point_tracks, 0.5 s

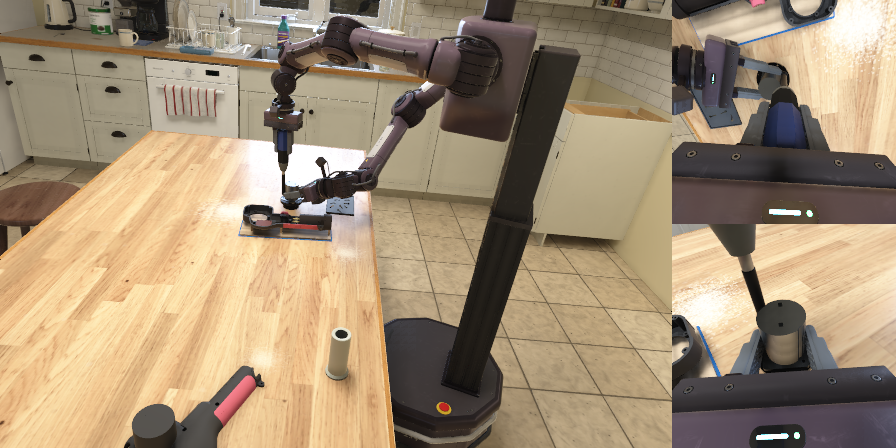R -146 -104 1556, -82 7 57, 51 -38 77, 45. L -166 -237 1473, -6 87 50, -95 -19 23, 32. Base. Camera 725, 9 -87 -48
0: (320.2, 187.9, 1.488)
1: (285.7, 195.2, 1.531)
2: (297.0, 188.9, 1.581)
10: (282.4, 110.7, 1.413)
11: (274.7, 146.8, 1.478)
12: (290.1, 149.4, 1.467)
base: (0.000, 0.000, 0.000)

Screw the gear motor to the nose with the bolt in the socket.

0: (320.5, 189.2, 1.489)
1: (287.0, 196.6, 1.536)
2: (296.4, 191.2, 1.579)
10: (282.3, 111.1, 1.414)
11: (279.5, 148.0, 1.476)
12: (285.4, 148.9, 1.471)
